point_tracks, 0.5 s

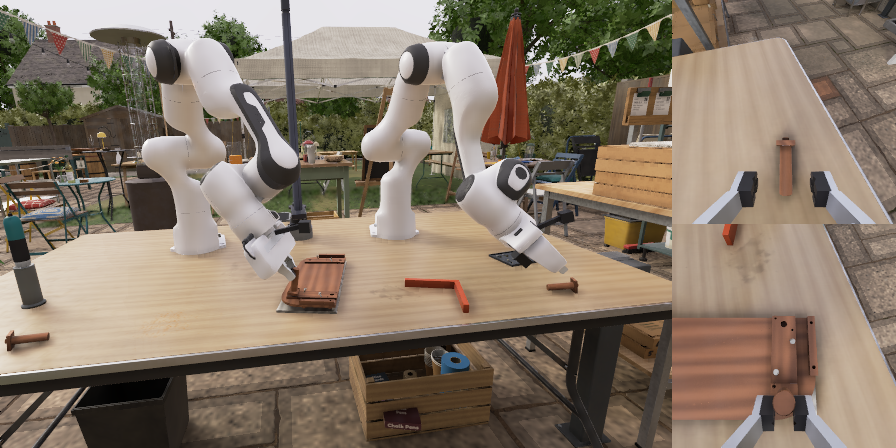R -101 109 797, 60 78 15, -10 25 -96, 14. L 518 92 829, 77 64 3, -17 25 -95, 44. Camera 380, -3 -97 -25
0: (257.1, 229.7, 0.780)
1: (292.2, 268.2, 0.814)
2: (288.9, 274.0, 0.781)
10: (515.6, 229.8, 0.825)
11: (560.0, 267.0, 0.798)
12: (548.5, 257.4, 0.859)

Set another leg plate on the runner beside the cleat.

0: (248.9, 234.5, 0.785)
1: (288.4, 269.6, 0.808)
2: (286.4, 273.1, 0.789)
10: (515.7, 229.7, 0.825)
11: (560.0, 267.0, 0.798)
12: (548.6, 257.4, 0.859)
